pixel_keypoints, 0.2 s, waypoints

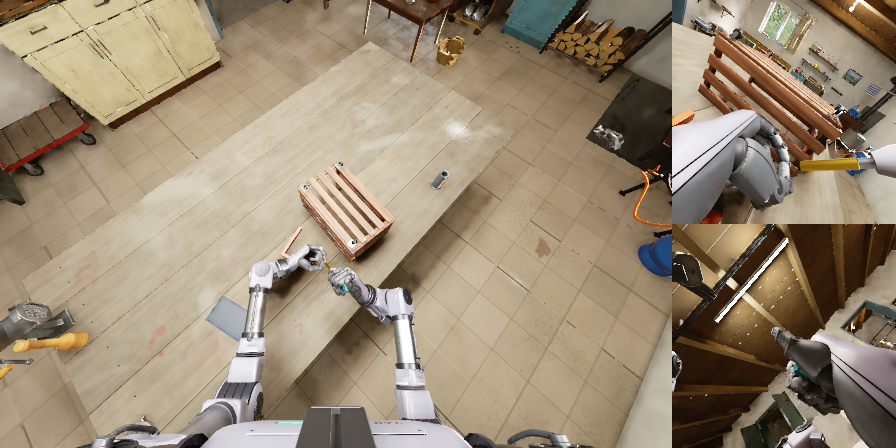R -31 174 575, -90 13 -41, -2 -96 -27, 0, tips 68 94 80, 21 32 66, 5 29 60, -10 27 56, -27 38 70. L -37 133 797, 91 32 27, -19 89 -42, 0, tips 16 -40 108, 21 -51 110, 5 -44 68, -12 -41 60, -27 -39 55. Base. Head 0 69. Camera 869, 0 -36 -93

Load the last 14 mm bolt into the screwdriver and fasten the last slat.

R527583499487606501487592497t497501500i500502498m500503498r500502496l500500497 L457541495t501498499i500503498m500500500r500500500l500500500
